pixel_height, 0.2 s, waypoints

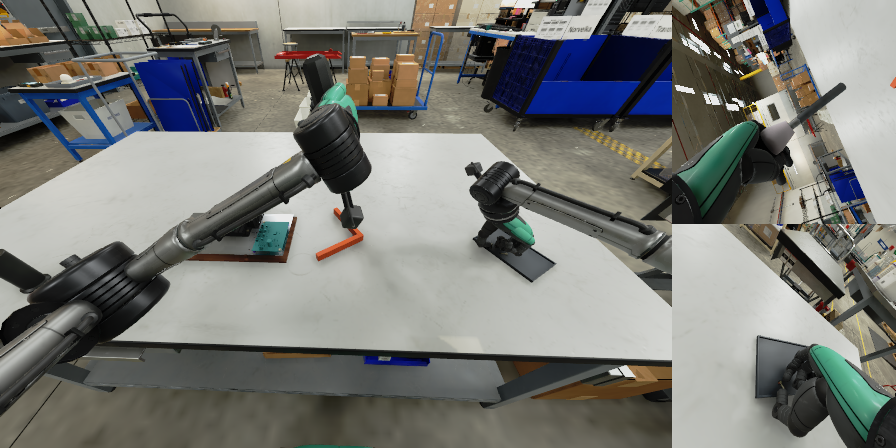R 383 430 364, -5 100 0, 100 5 -2, 4, tips 18 33 106, 18 61 108, 6 44 74, -10 40 66, -21 39 59. L -47 151 412, -64 26 73, -73 10 -68, 0, tips 15 -62 116, 21 -47 118, 3 -29 113, -9 -36 73, -23 -36 70. Base. Head 2 29. Camera 432, 0 69 73, 100 1 0

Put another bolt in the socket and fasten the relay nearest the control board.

R490247002500500500500t500500500i500500500m500500500r500500499l500500499 L337129282501496495501t512487491i498511494m500501499r500497492l502496489 B500500500
